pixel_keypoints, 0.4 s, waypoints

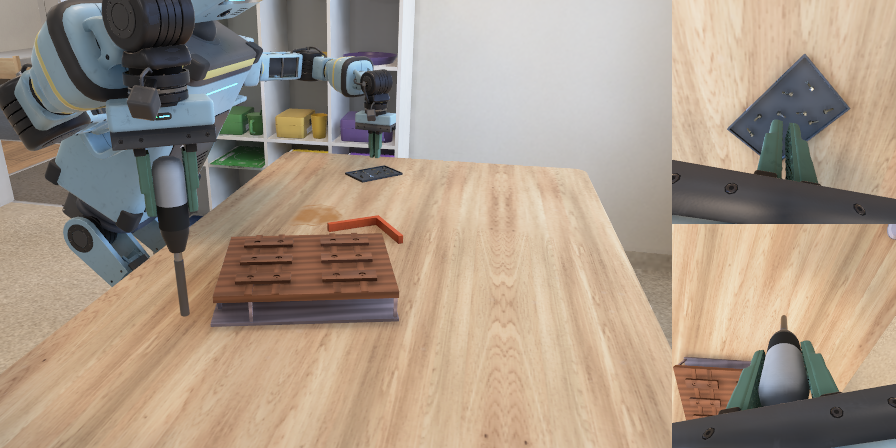R -194 -26 681, 1 93 38, -94 14 -32, 36. L 116 -211 1719, 1 92 38, -90 -16 40, 6. Base. Camera 1286, -1 -93 -38

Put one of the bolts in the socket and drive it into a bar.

R324313500345464492327466508 L535340505532397509539401499 B500500500
